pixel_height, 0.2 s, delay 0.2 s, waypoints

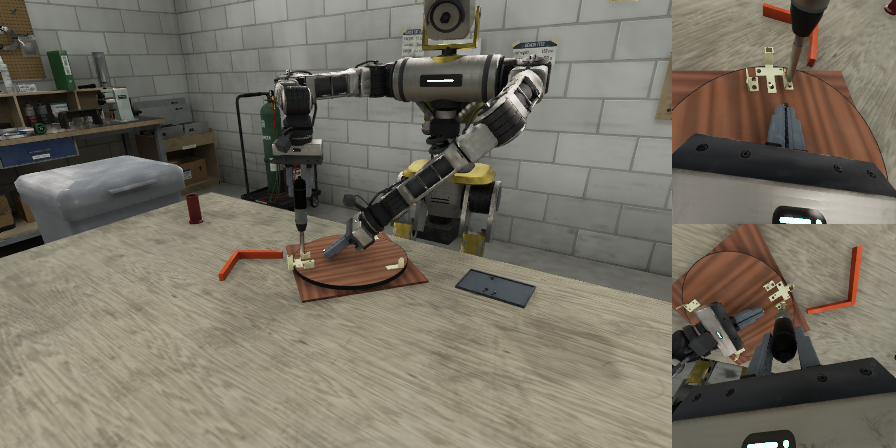R -97 280 919, -4 100 5, -100 -4 6, 30. L -33 447 922, -79 62 3, 5 1 100, 2. Base. Camera 481, -1 37 93, 100 4 0

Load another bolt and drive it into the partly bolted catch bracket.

R300191199498500502490 L331258015501501495498 B500500500
